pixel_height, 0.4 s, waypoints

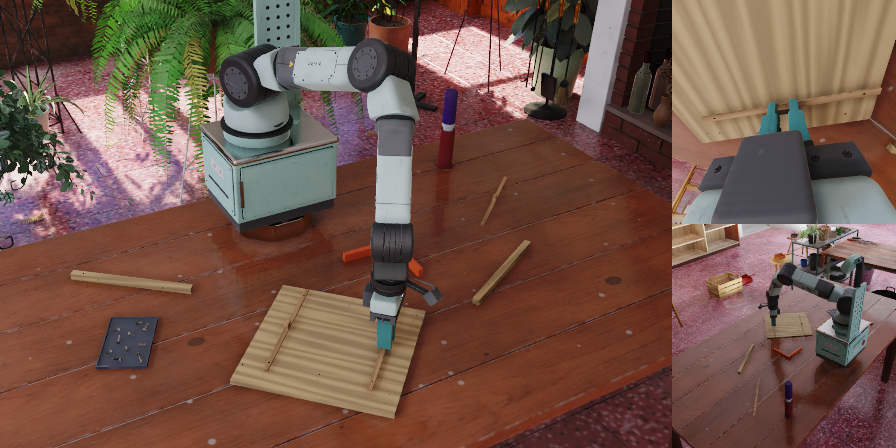R 112 1033 1219, 0 100 0, 27 0 96, 17. Camera 1068, 1 54 84, 100 -2 0

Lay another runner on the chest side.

R385339031500499500483
